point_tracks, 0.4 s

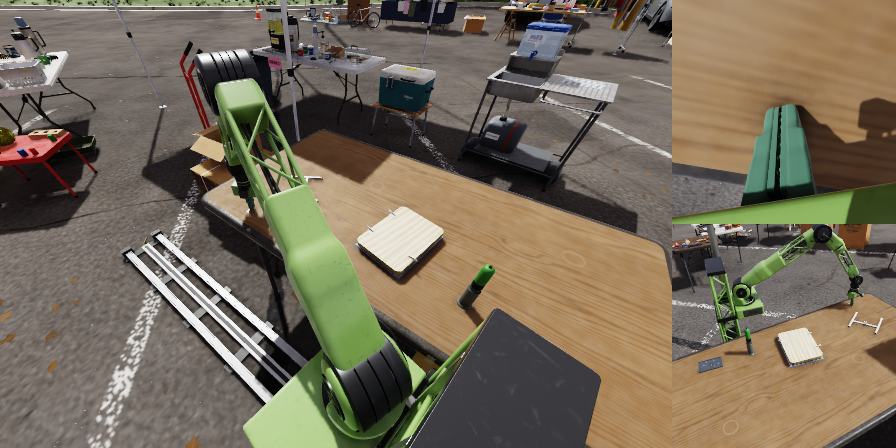R -393 -74 1190, 0 71 71, 99 10 -10, 0. Base. Camera 790, 0 -71 -71
0: (245.0, 186.5, 1.105)
1: (249.3, 207.0, 1.191)
2: (253.5, 207.4, 1.189)
base: (0.000, 0.000, 0.000)

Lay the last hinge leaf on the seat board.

0: (240.5, 181.8, 1.071)
1: (245.4, 203.2, 1.157)
2: (249.6, 203.6, 1.155)
